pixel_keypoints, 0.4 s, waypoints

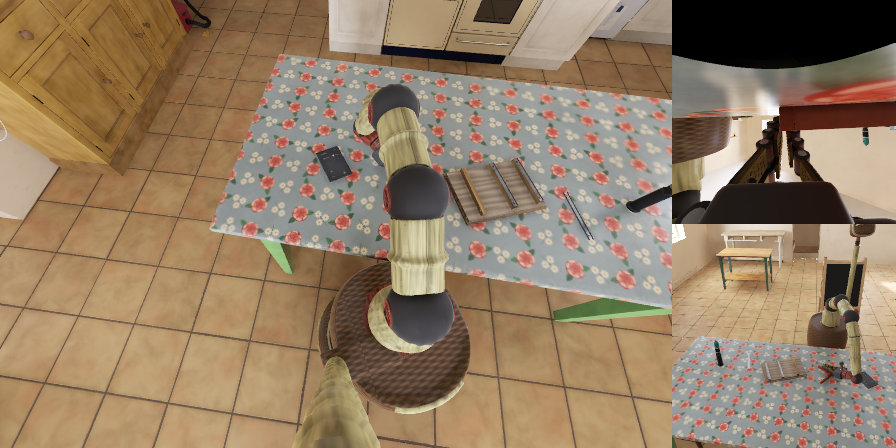R 285 -155 974, 65 76 -2, 74 -62 27, 5. Base. Camera 1623, 0 -40 -92

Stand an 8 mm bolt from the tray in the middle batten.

R560386451577429452584421456 B500500500
